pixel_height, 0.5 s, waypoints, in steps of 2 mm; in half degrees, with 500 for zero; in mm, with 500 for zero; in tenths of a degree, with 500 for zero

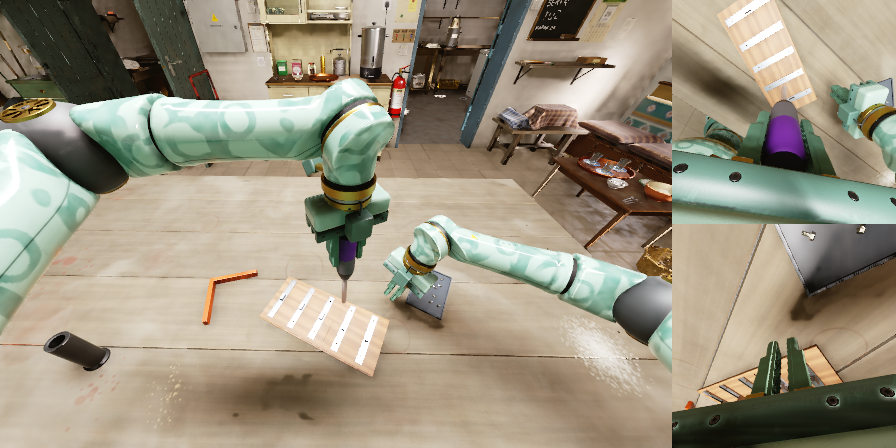R 145 530 305, -29 96 -5, 66 16 -73, 9. L 17 298 245, 1 100 -1, 91 0 41, 33. Base. Camera 1343, 0 68 73, 100 0 0

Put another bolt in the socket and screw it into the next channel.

R415287407484592482501 L344253523500500500490 B500500500
